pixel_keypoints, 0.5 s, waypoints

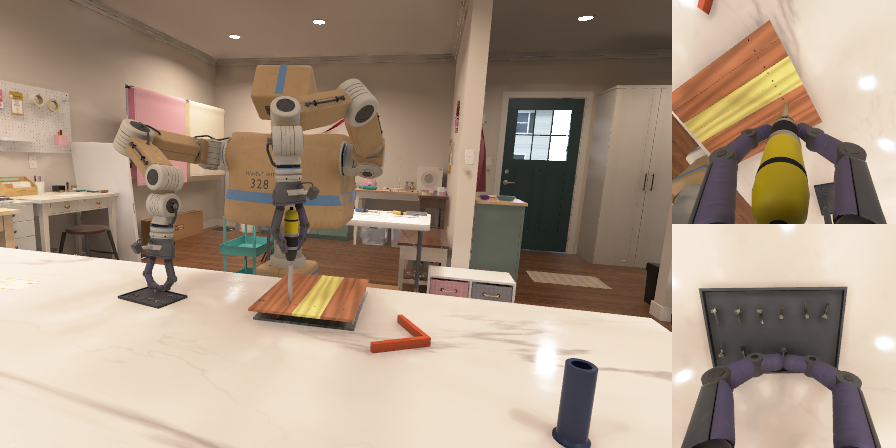R -480 182 1093, -9 99 6, -88 -11 46, 0, tips 0 -8 130, 0 6 130. L -103 49 930, 2 99 16, -63 14 -77, 25, tips 0 22 145, 0 -20 146. Base. Camera 378, 4 -99 -16

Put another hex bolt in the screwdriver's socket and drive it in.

R325533500t500502499i500496497 L453452502450532507459528496t500478491i500535481
